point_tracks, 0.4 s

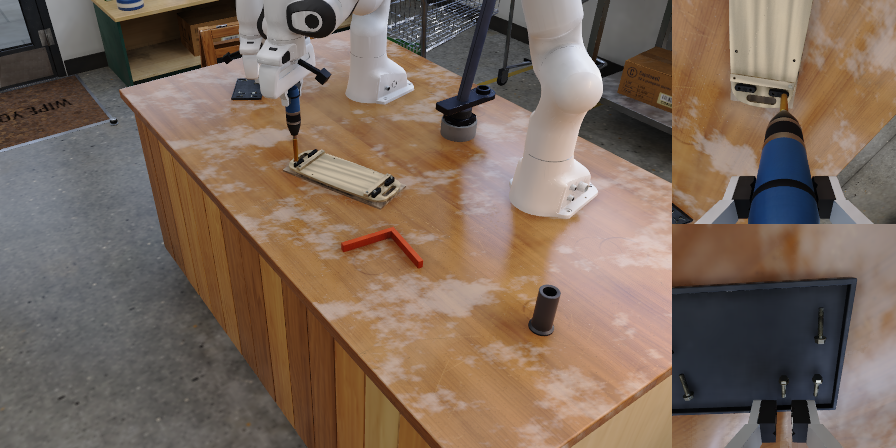R -254 -481 2112, 4 80 60, 6 -60 79, 10. L -109 -312 1577, 4 81 59, -46 54 -71, 37. Camera 917, -2 -80 -60
0: (253.2, 40.6, 2.039)
1: (256.6, 78.0, 2.100)
2: (258.0, 74.2, 2.123)
10: (286.1, 47.7, 1.506)
11: (284.4, 99.9, 1.557)
12: (296.2, 90.7, 1.597)

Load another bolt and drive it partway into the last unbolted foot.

0: (254.0, 43.9, 2.046)
1: (257.3, 81.1, 2.106)
2: (258.7, 77.2, 2.130)
10: (286.1, 49.7, 1.508)
11: (288.2, 98.7, 1.571)
12: (292.3, 95.4, 1.586)
